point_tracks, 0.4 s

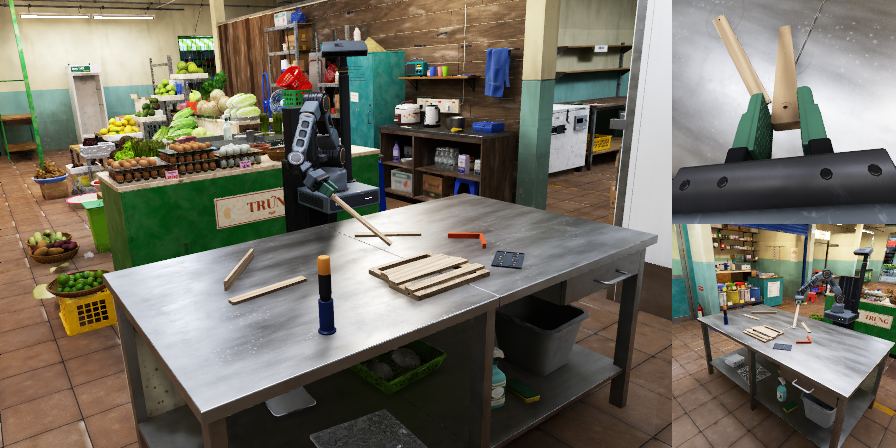R -17 -128 2085, 76 62 -19, -43 26 -86, 25. Base. Camera 1415, -4 -96 -28
0: (307.5, 172.0, 2.108)
1: (333.1, 189.2, 2.105)
2: (328.0, 191.6, 2.066)
base: (0.000, 0.000, 0.000)

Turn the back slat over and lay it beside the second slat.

0: (307.3, 183.8, 2.121)
1: (322.4, 209.9, 2.135)
2: (320.1, 211.2, 2.118)
